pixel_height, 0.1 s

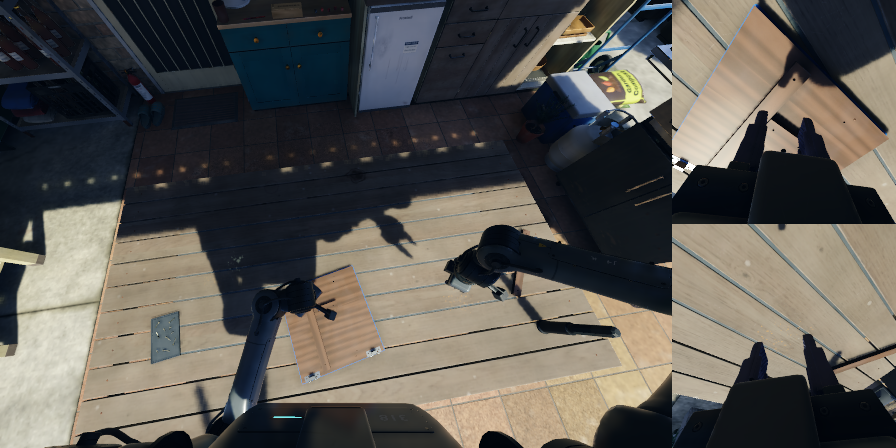R 375 724 104, 21 98 6, 49 -16 86, 44. L -90 800 35, 0 100 1, 65 -1 76, 38. Base. Head 0 69. Camera 885, 0 93 36, 100 0 0

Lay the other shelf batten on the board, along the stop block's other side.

R465275152500532505500 L308299085500500500500 B500500500
